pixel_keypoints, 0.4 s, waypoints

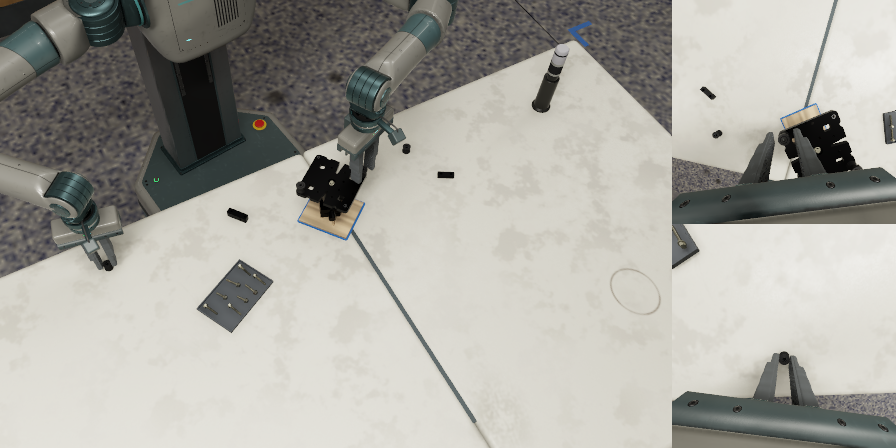R -506 81 1523, -2 53 85, -95 25 -18, 19. L 59 -118 1521, -1 52 85, -63 66 -41, 36. Base. Camera 2128, 1 -53 -85

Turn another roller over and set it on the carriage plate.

R253495477279534478266539481 L529343478516411477532389479 B500500500
